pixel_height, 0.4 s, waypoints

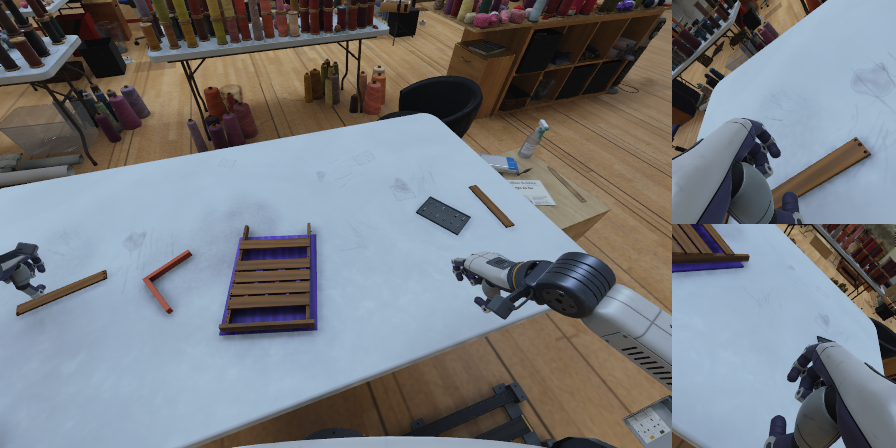R 283 555 285, 0 100 0, -39 0 92, 26, tips 16 18 106, 16 75 107, 6 44 74, -10 40 66, -21 39 60. L -710 612 341, 0 100 0, 54 0 -84, 27, tips 16 -18 107, 16 -76 107, 6 -44 74, -10 -41 66, -21 -39 59. Base. Head -3 49. Camera 684, 0 76 65, 100 0 0

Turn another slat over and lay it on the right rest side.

R466290129500500500499t500500500i501500500m500500499r500500500l501500500 L062292000500501500499t499500500i500500500m500500500r500500500l500500500 B500500500
